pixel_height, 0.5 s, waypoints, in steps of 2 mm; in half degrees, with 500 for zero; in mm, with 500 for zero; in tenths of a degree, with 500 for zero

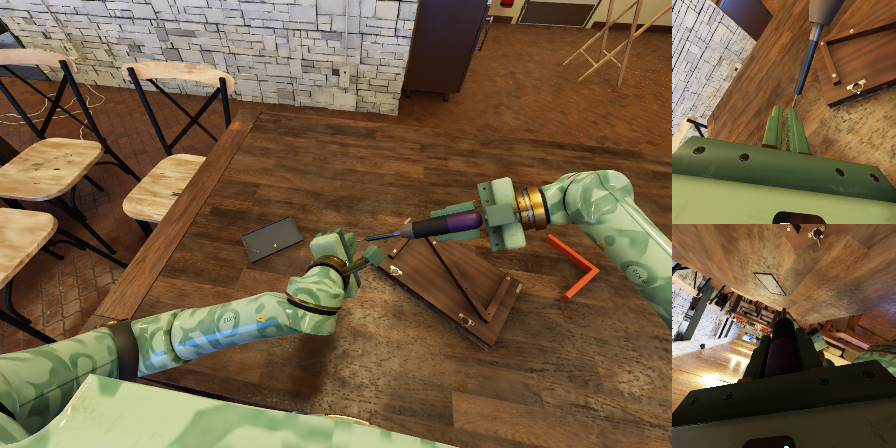R 189 405 305, -85 51 15, 18 54 -82, 33. L 29 471 315, 29 49 82, 34 75 -57, 7. Base. Camera 1395, 0 79 61, 100 0 0

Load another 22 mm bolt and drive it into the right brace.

R472234494494495441490 L336239466478467462501 B500500500
